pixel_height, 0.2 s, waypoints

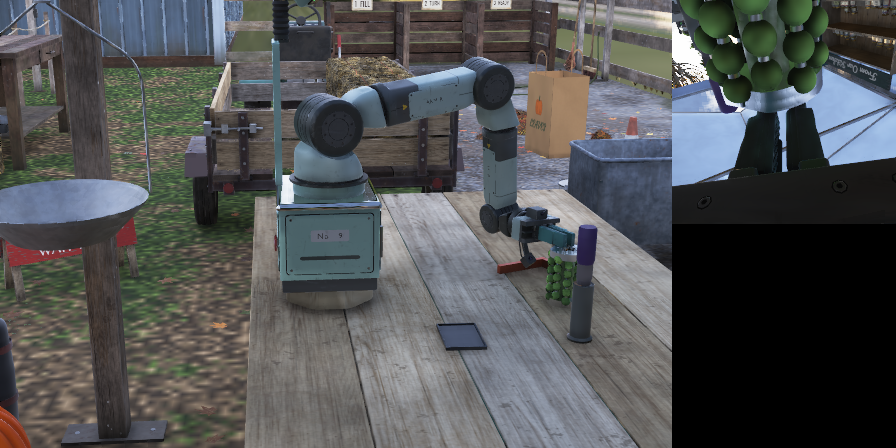R 481 561 1774, 46 -2 -89, 89 4 46, 11. Camera 694, 0 28 96, 100 0 0

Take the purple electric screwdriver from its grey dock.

R565235140501500500500
